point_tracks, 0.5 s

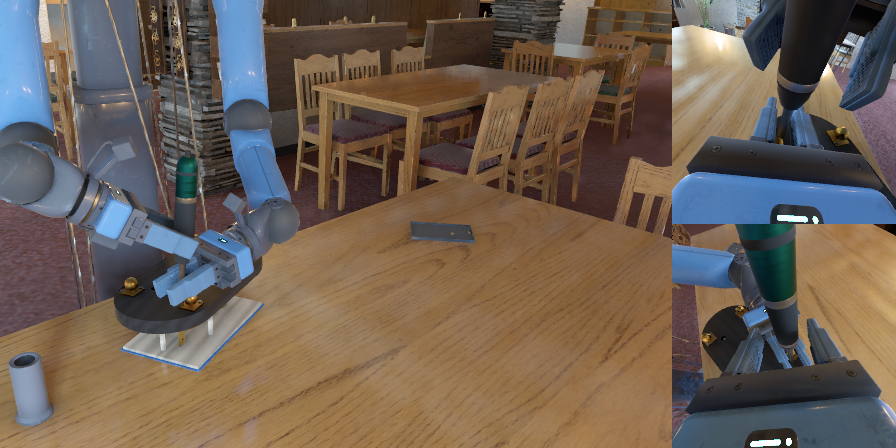R -224 20 875, 74 37 56, 47 32 -83, 62. L -241 96 883, -64 45 -62, -76 -30 57, 23. Base. Camera 573, 3 -92 -38
0: (99.3, 204.7, 0.808)
1: (172.1, 227.9, 0.909)
2: (186.7, 247.2, 0.842)
10: (230.6, 249.2, 0.958)
11: (160.1, 283.6, 0.896)
12: (178.0, 294.2, 0.871)
base: (0.000, 0.000, 0.000)

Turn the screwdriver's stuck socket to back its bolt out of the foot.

0: (99.4, 204.7, 0.808)
1: (172.1, 227.8, 0.909)
2: (186.7, 247.2, 0.842)
10: (240.9, 255.8, 0.937)
11: (162.2, 280.9, 0.904)
12: (171.2, 293.2, 0.871)
